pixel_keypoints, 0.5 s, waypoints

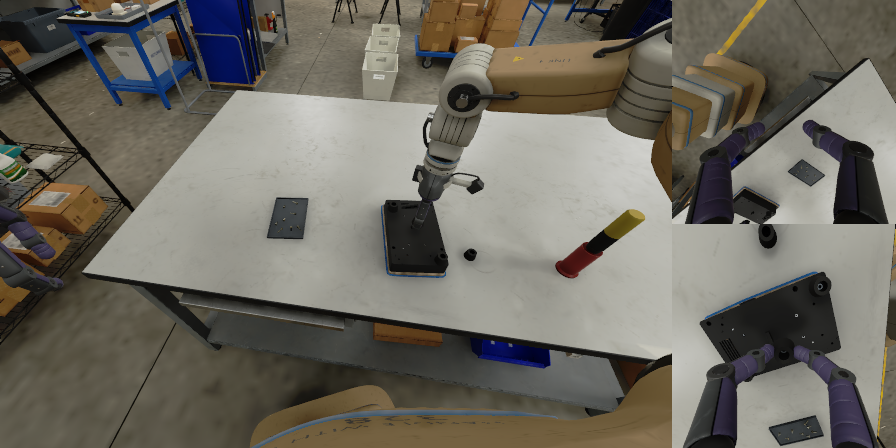R 193 -14 626, 0 64 77, -43 69 -58, 19, tips 0 -18 146, 0 18 146. L -370 53 349, -1 64 77, -65 -58 48, 44, tips 0 30 146, 0 -30 146. Base. Head -15 50. Camera 580, 0 -64 -77

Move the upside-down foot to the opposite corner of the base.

R591444461580502455572507480t500508497i500489497 L124460502208537501215586502t500501500i500500500 B500500500 E501500
